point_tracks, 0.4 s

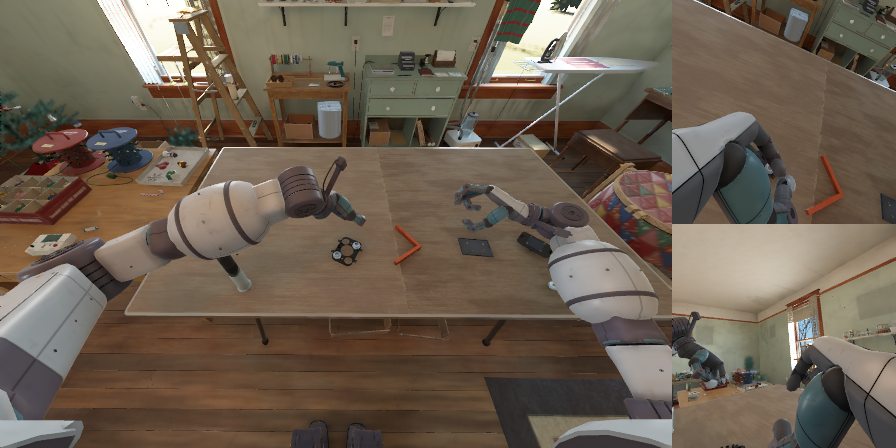R 372 -34 682, -84 34 42, -38 -93 0, 26, tips 24 26 133, 25 90 135, 9 54 92. L 68 -13 660, 76 47 46, 34 31 -89, 5, tips 24 -38 134, 27 -72 136, 9 -56 78. Base. Head 0 50. Camera 1493, 0 -64 -77
0: (502.8, 196.5, 0.632)
1: (460.1, 218.9, 0.682)
2: (454.4, 204.9, 0.682)
3: (0.024, 0.026, 0.133)
4: (0.025, 0.090, 0.135)
5: (0.009, 0.054, 0.092)
10: (326.6, 197.3, 0.605)
11: (359.9, 219.9, 0.649)
12: (356.2, 217.4, 0.671)
13: (0.024, -0.038, 0.134)
14: (0.027, -0.072, 0.136)
15: (0.009, -0.056, 0.078)
base: (0.000, 0.000, 0.000)
head: (0.000, 0.874)

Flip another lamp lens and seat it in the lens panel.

0: (526.0, 209.4, 0.630)
1: (484.9, 234.7, 0.694)
2: (476.8, 222.0, 0.697)
3: (0.024, 0.025, 0.133)
10: (332.0, 202.2, 0.643)
11: (353.7, 228.2, 0.707)
12: (350.8, 225.4, 0.723)
13: (0.025, -0.044, 0.131)
14: (0.028, -0.067, 0.133)
head: (0.002, 0.876)
